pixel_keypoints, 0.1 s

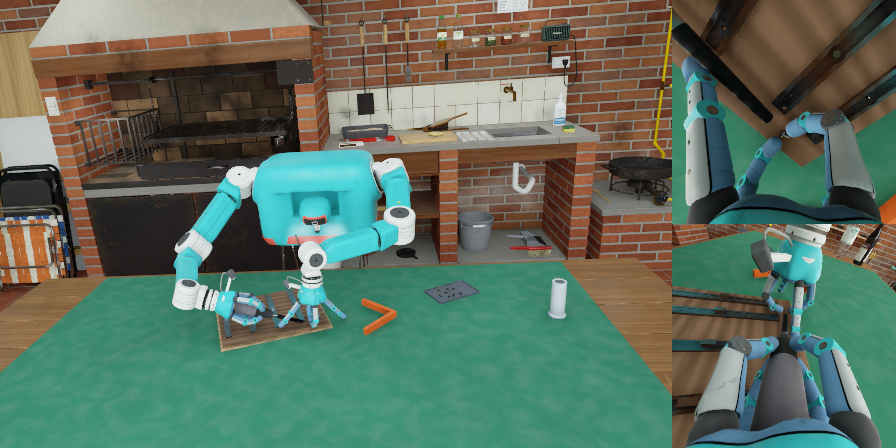R -220 254 1482, 96 26 14, -11 75 -65, 23, tips 0 -17 123, 17 0 123, 0 19 122, -19 0 123. L -71 291 1501, -2 95 32, -27 -31 91, 12, tips 0 12 111, 91 0 113, 0 -13 111, -96 0 109. Base. Camera 1543, -7 -94 -33

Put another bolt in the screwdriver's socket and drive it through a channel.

R382615500423623496421635503t499522487i473502483m494470480r532502479 L475589499474640502476649497t500503501i503500497m500497501r500500500 B500500500
